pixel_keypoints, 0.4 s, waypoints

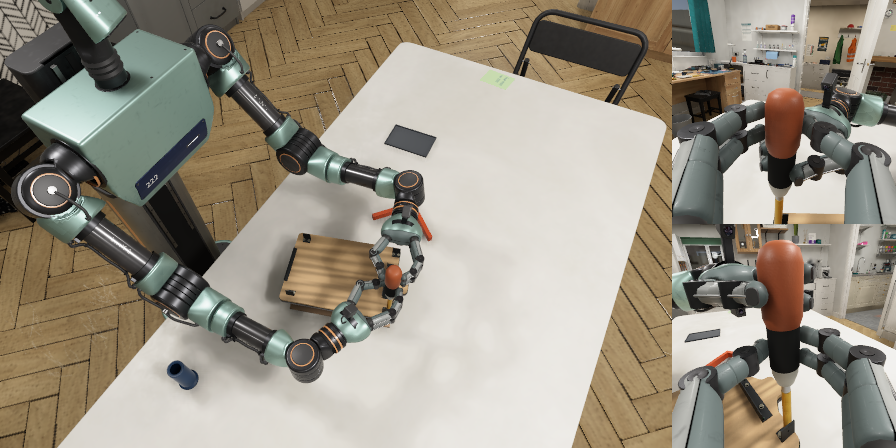R 116 142 958, 76 -56 34, 65 61 -46, 23, tips 0 -20 144, 12 20 147, -12 19 146. L 120 107 922, -23 80 -55, -97 -17 16, 27, tips 0 22 145, 12 -22 146, -12 -22 146. Base. Camera 1088, -5 -56 -83

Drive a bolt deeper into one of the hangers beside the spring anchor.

R511650508548592504556605511t500531484i500471488m500473488 L564509508548577507563581510t500468484i500527489m500527488 B500500500
